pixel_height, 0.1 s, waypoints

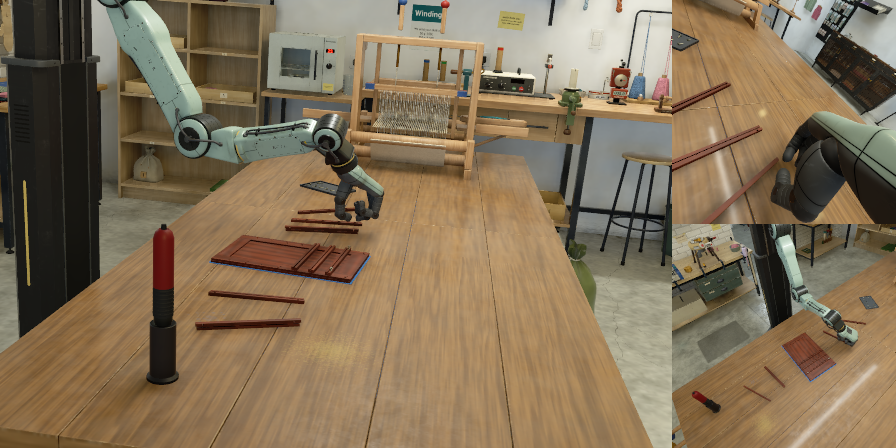R 80 531 1872, -12 99 6, 88 8 46, 4, tips 22 40 128, 24 73 130, 8 52 89, -13 49 79. Base. Camera 566, 2 28 96, 100 -7 0

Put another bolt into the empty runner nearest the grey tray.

R355214034499477499501t500500500i500500500m500500500r500500500 B501500500
